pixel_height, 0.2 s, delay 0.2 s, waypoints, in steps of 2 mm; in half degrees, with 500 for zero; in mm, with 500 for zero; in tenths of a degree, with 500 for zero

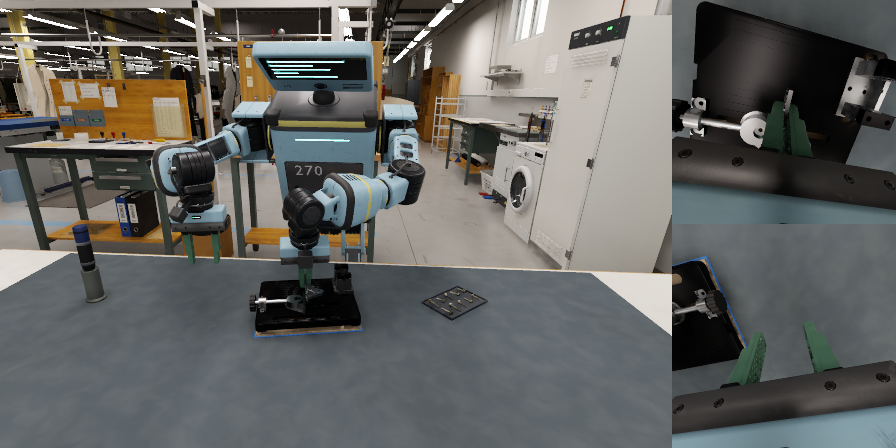R -300 360 772, 0 100 0, -99 0 -12, 45. L -71 434 802, -2 97 23, 99 -1 12, 4. Base. Camera 1271, 0 33 94, 100 -1 0

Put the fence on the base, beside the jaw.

R203257456499500500500 L305281418500499500496 B500500500
